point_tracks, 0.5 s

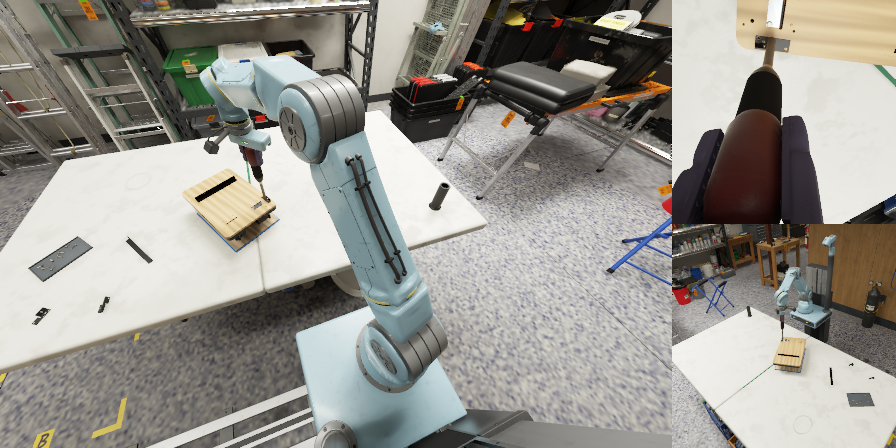R -256 -194 650, -8 57 81, -94 -31 13, 34. Base. Camera 672, 0 -62 -78
0: (235.0, 116.2, 0.552)
1: (255.1, 158.6, 0.646)
2: (238.6, 153.5, 0.653)
base: (0.000, 0.000, 0.000)

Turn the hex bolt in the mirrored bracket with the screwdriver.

0: (236.9, 116.3, 0.554)
1: (255.1, 157.6, 0.650)
2: (239.7, 155.3, 0.650)
